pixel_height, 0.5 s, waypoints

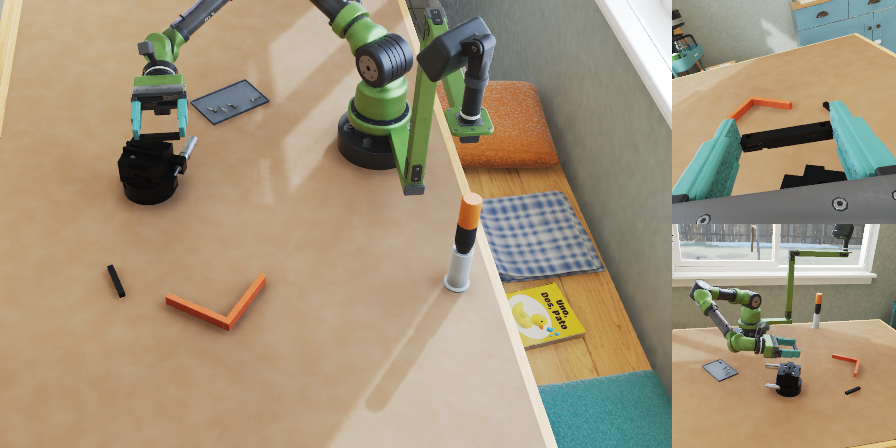R -281 1186 1442, 10 14 -98, -99 4 -9, 74. Camera 1354, 3 70 71, 100 -4 0

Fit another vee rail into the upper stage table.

R148128130496537505490
